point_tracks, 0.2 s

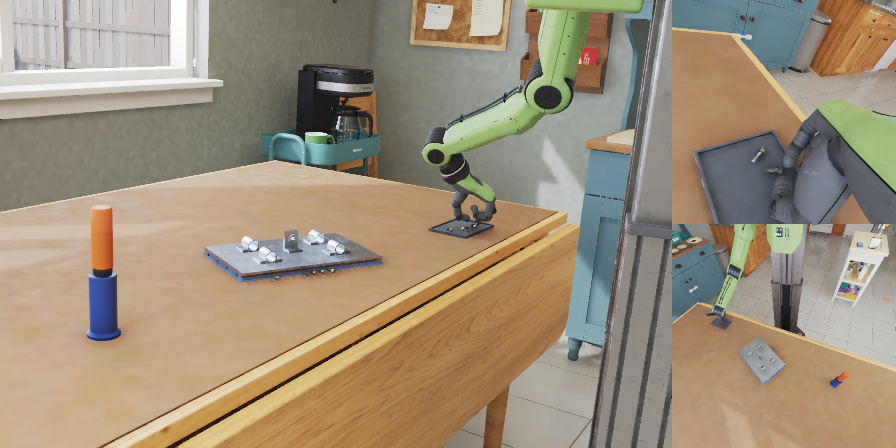R 317 -1 1867, -6 89 46, 100 2 9, 4, tips 18 33 106, 18 61 108, 7 43 74, -10 40 66. Base. Camera 466, 5 -97 -25
0: (478.6, 175.4, 1.812)
1: (466.1, 222.4, 1.866)
2: (476.1, 222.6, 1.868)
3: (0.018, 0.033, 0.106)
4: (0.018, 0.061, 0.108)
5: (0.007, 0.043, 0.074)
6: (-0.010, 0.040, 0.066)
base: (0.000, 0.000, 0.000)

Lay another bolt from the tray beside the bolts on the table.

0: (479.8, 177.5, 1.822)
1: (467.3, 224.1, 1.876)
2: (477.2, 224.4, 1.878)
6: (-0.010, 0.041, 0.065)
